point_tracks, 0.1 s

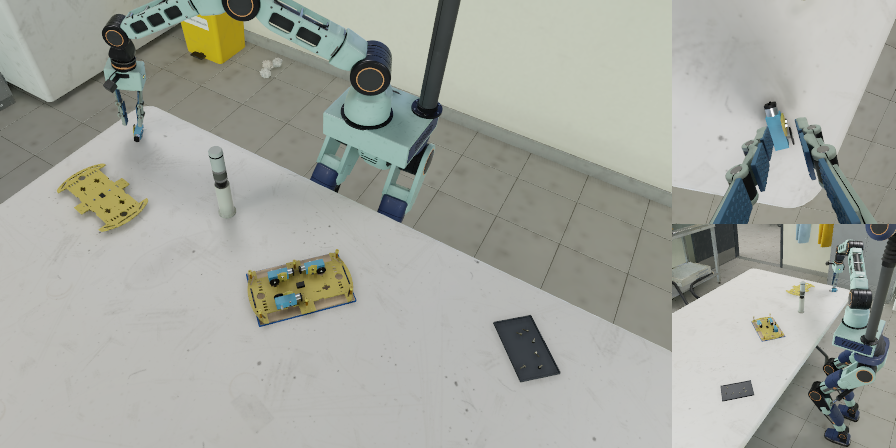R -606 -315 1524, -18 64 75, -98 -7 -17, 30. Base. Camera 1830, 3 -63 -77
0: (126.1, 83.1, 1.435)
1: (140.1, 118.1, 1.529)
2: (122.4, 116.2, 1.520)
base: (0.000, 0.000, 0.000)

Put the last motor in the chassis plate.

0: (126.1, 83.2, 1.435)
1: (137.1, 117.8, 1.527)
2: (125.4, 116.6, 1.522)
